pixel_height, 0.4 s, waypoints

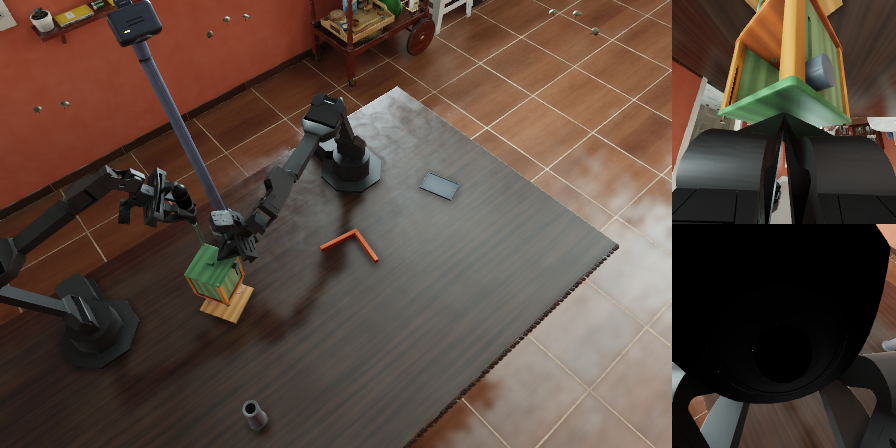R -384 956 717, 67 74 9, 16 -2 -99, 36. L -337 1098 668, -70 64 -31, 41 1 -91, 0. Camera 1317, -3 82 57, 100 3 0

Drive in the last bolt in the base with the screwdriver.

R189210358500500500496 L219257218
